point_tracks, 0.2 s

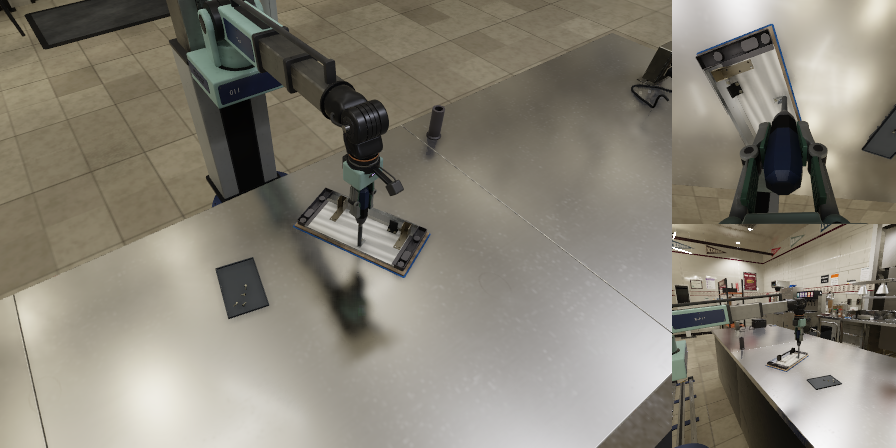R 58 -41 1012, 2 67 74, -72 52 -46, 30. Base. Camera 1647, -1 -67 -74
0: (362.1, 164.5, 0.923)
1: (368.0, 199.5, 1.024)
2: (352.8, 210.4, 1.001)
base: (0.000, 0.000, 0.000)

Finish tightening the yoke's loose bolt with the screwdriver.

0: (362.2, 167.0, 0.929)
1: (363.5, 204.8, 1.022)
2: (357.2, 209.3, 1.013)
